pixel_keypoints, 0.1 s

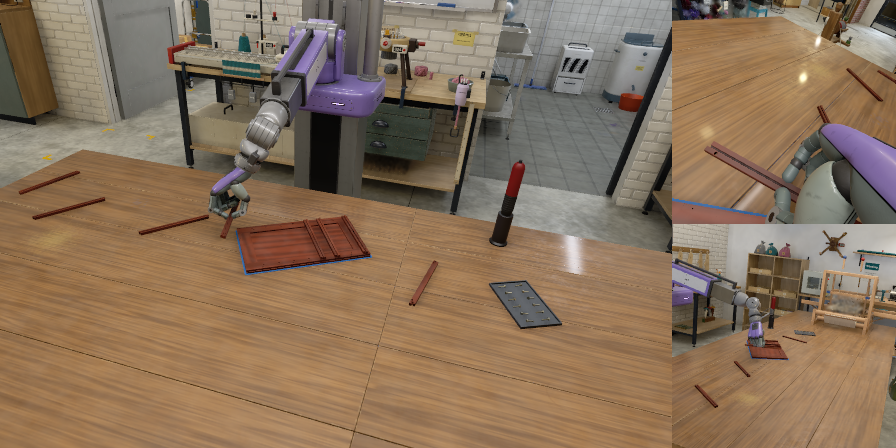R -263 -9 1147, 13 97 21, -99 12 4, 0, tips 18 36 104, 19 58 104, 7 33 76, -8 29 69, -17 31 61. Base. Camera 663, 5 -85 -52

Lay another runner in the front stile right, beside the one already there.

R404425498418494500410497499t500501498i500498499m500500500r500500498l500500501
